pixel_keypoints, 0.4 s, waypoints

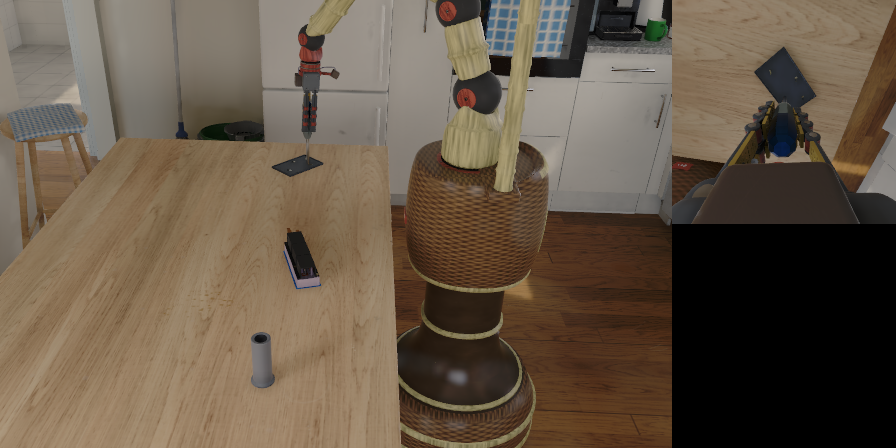R -91 -326 2184, -6 88 47, -17 -47 87, 29. Base. Camera 944, 1 -87 -49

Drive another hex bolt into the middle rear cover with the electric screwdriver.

R474296501472352503471346498 B500500500
